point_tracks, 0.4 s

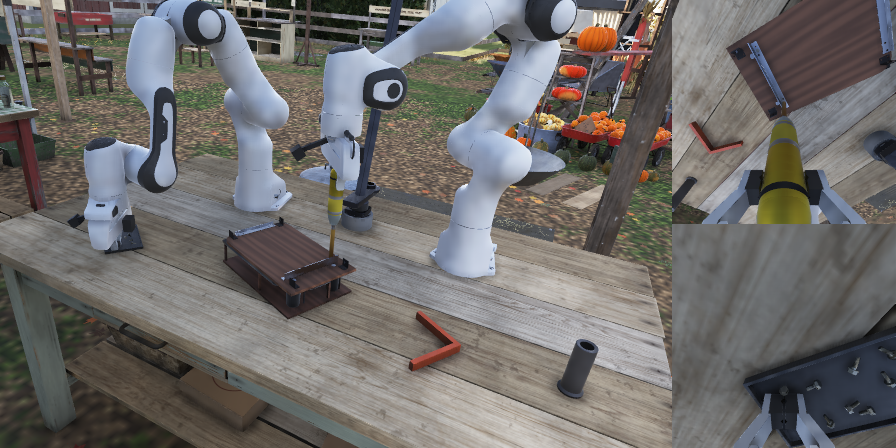R -595 54 1243, -8 90 43, -9 -44 89, 2. L 3 -99 1041, -7 90 43, -25 -43 87, 34. Camera 648, 8 -90 -43
0: (108.9, 202.3, 1.191)
1: (113.5, 245.0, 1.233)
2: (116.2, 241.2, 1.253)
10: (340.2, 126.9, 0.989)
11: (333.4, 175.3, 1.064)
12: (339.3, 183.7, 1.018)

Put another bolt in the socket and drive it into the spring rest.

0: (108.8, 202.3, 1.191)
1: (113.5, 244.9, 1.234)
2: (116.1, 241.3, 1.252)
10: (340.1, 127.5, 0.990)
11: (335.1, 178.5, 1.050)
12: (337.3, 181.6, 1.033)
